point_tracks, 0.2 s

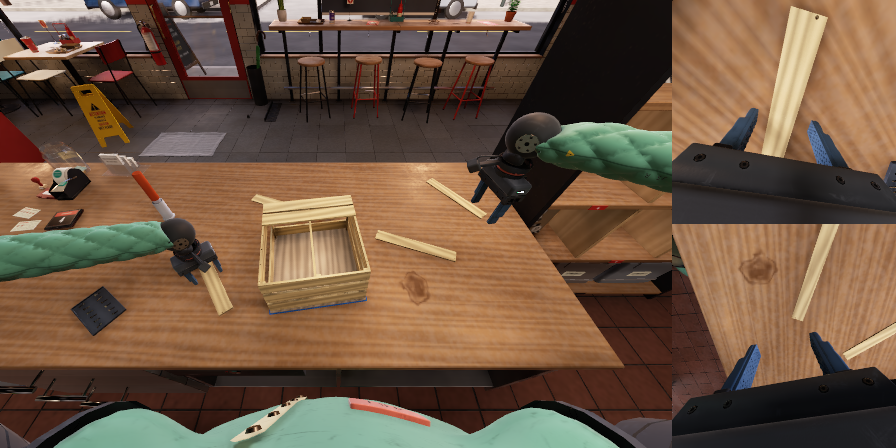R 398 -41 647, 0 67 75, -15 -74 66, 70. L -426 167 797, -1 67 75, -80 44 -40, 70. Base. Head 0 48. Camera 1520, 0 -66 -75
0: (507.4, 170.7, 0.557)
1: (492.9, 219.9, 0.617)
2: (474.5, 196.6, 0.676)
10: (190.2, 252.6, 0.707)
11: (192.1, 280.7, 0.779)
12: (219.8, 266.3, 0.815)
base: (0.000, 0.000, 0.000)
head: (0.000, 0.838)

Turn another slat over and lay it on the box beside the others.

0: (505.1, 169.6, 0.558)
1: (489.5, 218.7, 0.619)
2: (470.4, 195.5, 0.676)
10: (192.1, 255.1, 0.717)
11: (195.3, 281.9, 0.790)
12: (219.8, 269.1, 0.822)
head: (0.000, 0.836)
